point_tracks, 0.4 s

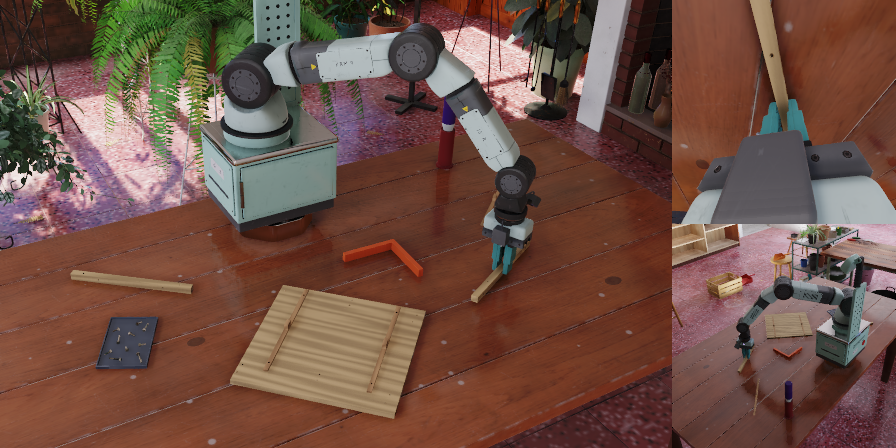R 368 91 1816, -1 84 53, -82 -31 48, 14. Camera 1068, 2 -84 -54
0: (508.3, 218.0, 1.752)
1: (508.5, 266.6, 1.808)
2: (494.4, 261.4, 1.824)

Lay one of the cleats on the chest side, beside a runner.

0: (492.8, 211.3, 1.715)
1: (490.5, 260.1, 1.775)
2: (482.1, 256.9, 1.784)
